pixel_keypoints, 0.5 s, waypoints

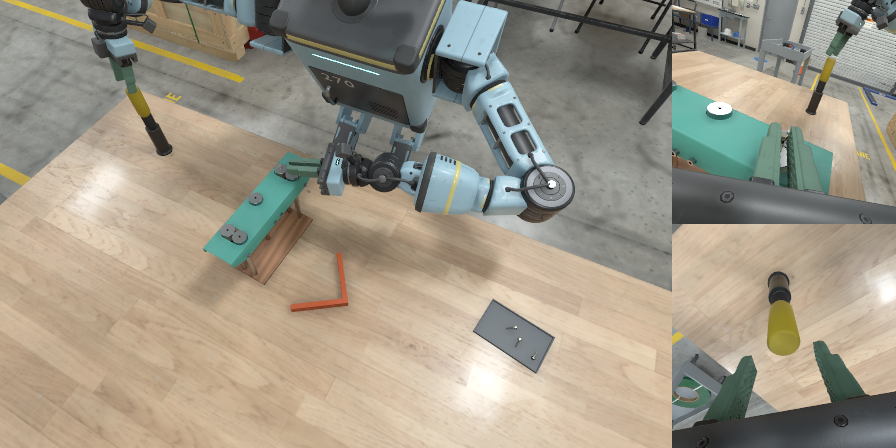R -528 -357 1022, -14 66 74, 68 61 -42, 58. L -94 -128 912, -96 -9 26, 22 -83 51, 8. Base. Camera 901, -2 -54 -84

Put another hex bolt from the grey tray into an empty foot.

R277215500 L509420505459410502456421507 B500500500
